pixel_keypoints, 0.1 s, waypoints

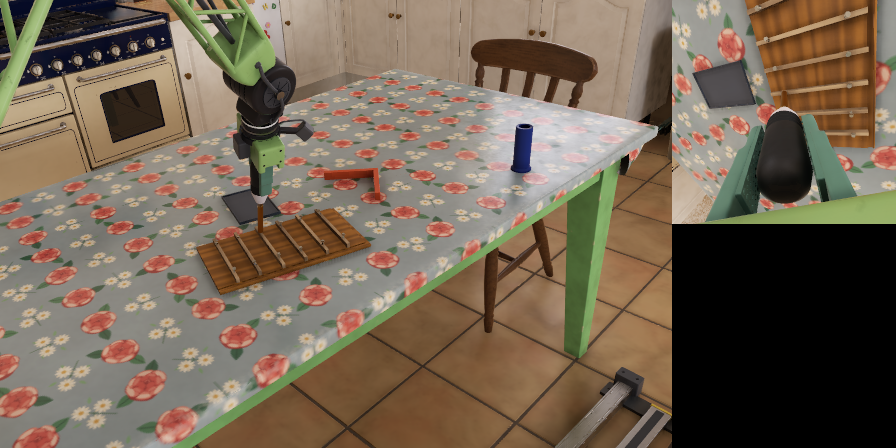R -142 -73 1125, -9 65 75, 44 70 -56, 36. Base. Camera 633, -7 -86 -50

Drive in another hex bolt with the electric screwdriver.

R424354498423424488427434506 B500500500
